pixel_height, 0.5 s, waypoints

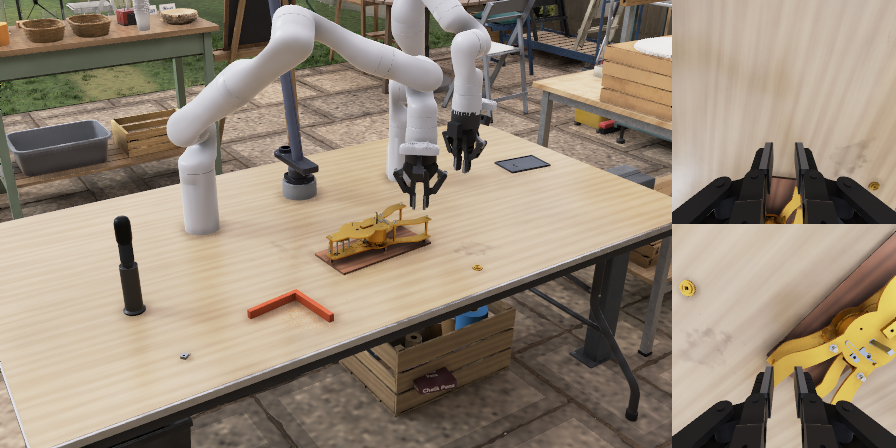R 198 741 1661, 1 100 -2, -98 1 17, 19. L 327 713 1835, -1 100 0, 68 0 -73, 20. Camera 876, 0 44 90, 100 1 0

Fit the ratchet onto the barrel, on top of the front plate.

R364227122512505498500 L471206111500567499499
